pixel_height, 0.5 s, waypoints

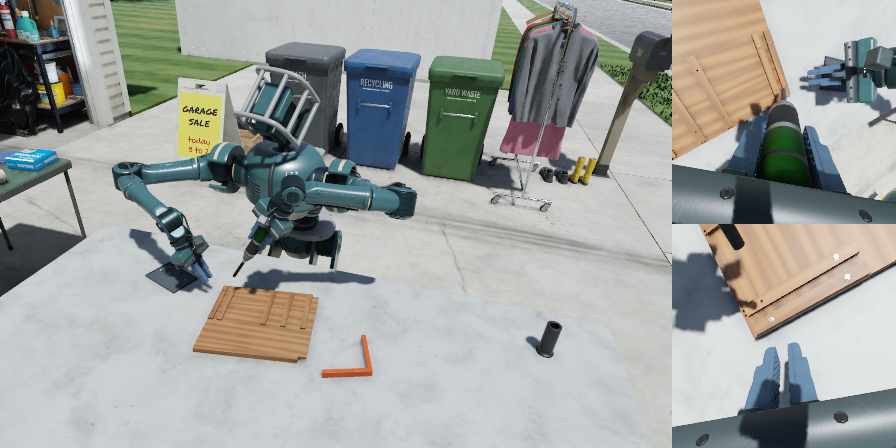R -367 857 1100, 43 90 -7, -36 10 -93, 10. L -193 687 1052, -50 86 12, -66 -46 59, 35. Base. Camera 930, 2 51 86, 100 -4 0

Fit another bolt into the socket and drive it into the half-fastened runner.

R175260078530518557500 L262239243498510508465 B500500500
